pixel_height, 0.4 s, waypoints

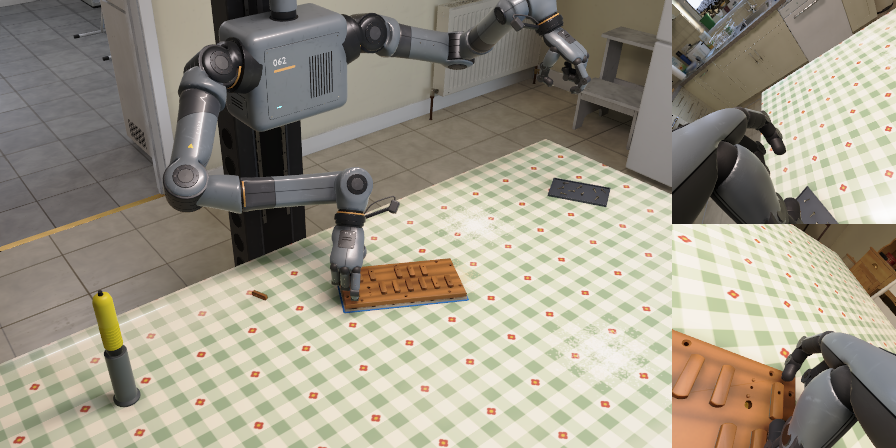R 20 925 1163, 0 100 3, -19 3 -98, 26, tips 18 17 108, 27 74 108, 6 44 66, -13 42 59. L 519 636 1537, 0 100 -1, -77 0 63, 29, tips 17 -15 108, 27 -78 109, 6 -44 75, -13 -40 67. Base. Camera 950, -1 55 84, 100 2 0

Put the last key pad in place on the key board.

R352284035500500500501t499500500i500501501m500500506r500499505 L561088314500500500501t500499500i500500500m500499499r500500500 B500500500
